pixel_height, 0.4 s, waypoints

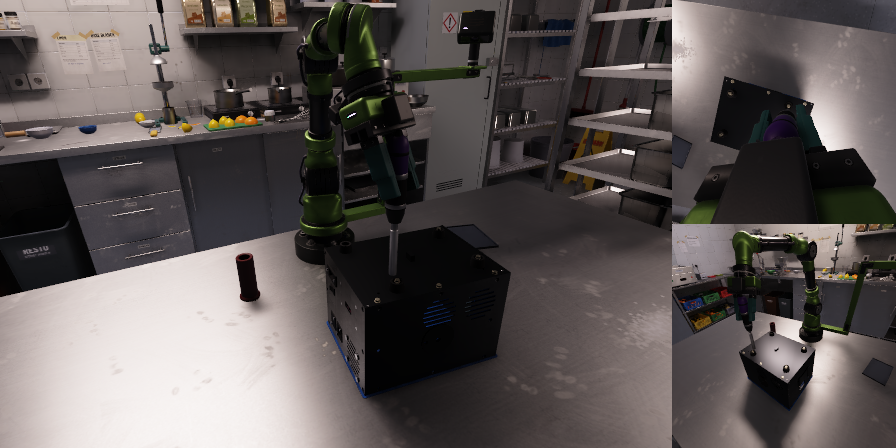R 82 177 504, 28 91 -29, -70 -1 -71, 35. Camera 524, -1 42 91, 100 3 0

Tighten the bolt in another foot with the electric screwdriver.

R407176358500500500466
